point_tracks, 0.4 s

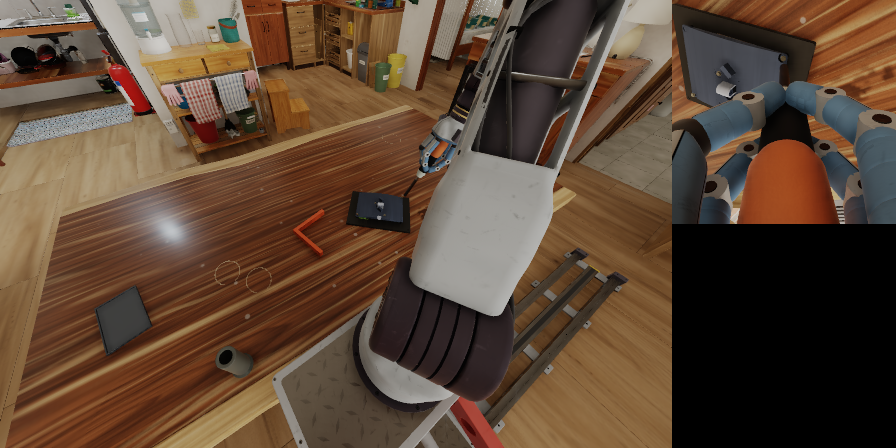R 295 -193 729, -34 68 65, 94 22 27, 0, tips 19 -6 146, 18 9 146, -18 8 146, -18 -6 147. Base. Head -34 50. Camera 1359, 0 -64 -77
0: (450.7, 128.6, 0.651)
1: (423.1, 162.9, 0.726)
2: (428.2, 164.7, 0.732)
3: (0.019, -0.006, 0.146)
4: (0.018, 0.009, 0.146)
5: (-0.018, 0.008, 0.146)
6: (-0.018, -0.006, 0.147)
base: (0.000, 0.000, 0.000)
head: (-0.595, 0.873)

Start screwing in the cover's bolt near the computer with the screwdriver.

0: (448.5, 127.2, 0.655)
1: (421.3, 161.5, 0.729)
2: (426.4, 163.3, 0.735)
3: (0.018, 0.003, 0.141)
4: (0.018, -0.009, 0.137)
5: (-0.018, -0.009, 0.138)
6: (-0.018, 0.013, 0.137)
